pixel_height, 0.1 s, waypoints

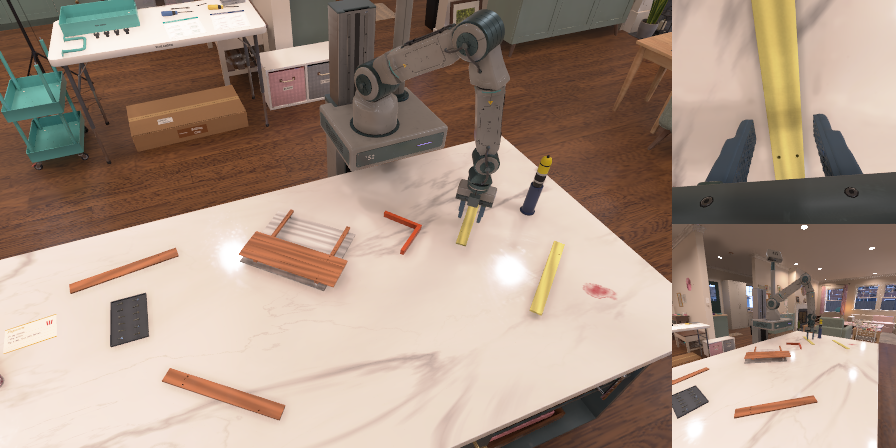R 417 1008 1049, -1 100 0, 91 1 -41, 48. Base. Camera 1047, -1 70 71, 100 1 0

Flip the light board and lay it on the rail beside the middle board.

R468219021500500500495 B500500500
